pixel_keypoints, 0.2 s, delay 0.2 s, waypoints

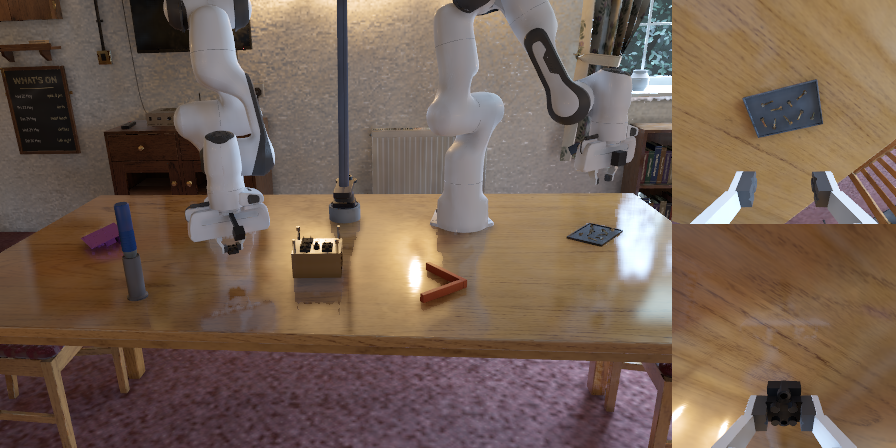R -263 56 1409, 4 94 34, -91 17 -38, 25. L 721 -124 1513, 4 94 34, 87 -20 46, 46. Camera 585, -4 -94 -34

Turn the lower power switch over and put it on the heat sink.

R397452483405519482398522485 L768365500771428500755434501
